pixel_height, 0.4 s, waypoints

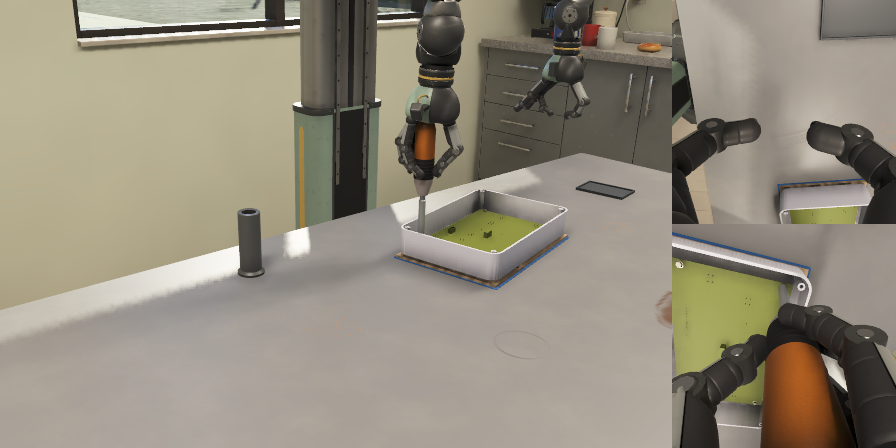R 163 338 1184, -4 100 3, -93 -5 37, 29, tips 0 -19 144, 23 6 146, 0 28 145, -23 5 146. L 529 340 1621, 0 100 0, 65 0 -76, 30, tips 0 24 129, 23 -103 129, 0 -23 131, -23 -101 130. Base. Camera 514, 0 35 94, 100 -1 0

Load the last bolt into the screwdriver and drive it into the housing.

R425169170500500500485t500524489i500492497m500479492r500493497 L558116175500500500501t500500500i500500500m500500500r500498498 B500500500
